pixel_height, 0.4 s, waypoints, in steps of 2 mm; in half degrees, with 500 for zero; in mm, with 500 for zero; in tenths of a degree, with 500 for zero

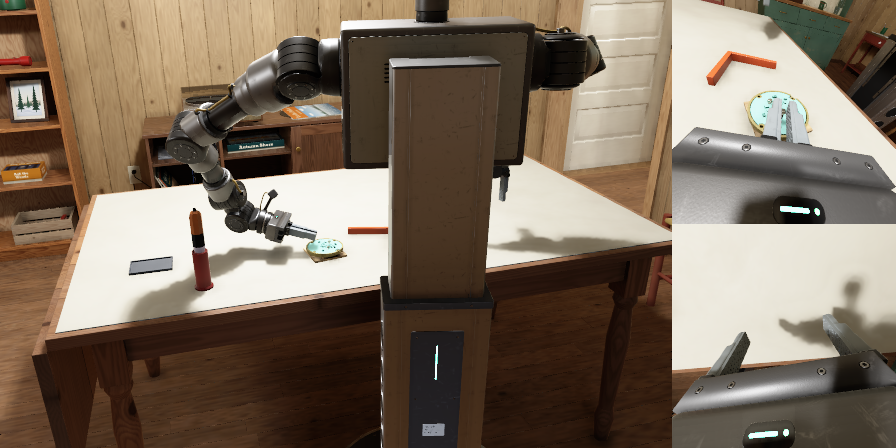R 405 627 1624, 0 100 0, 93 0 36, 103. L -87 692 1559, 96 25 -13, -13 -1 -99, 8. Base. Camera 1509, -1 39 92, 100 3 0

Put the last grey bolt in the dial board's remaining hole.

R485199441500500500500 L314236404500500499497 B500500499
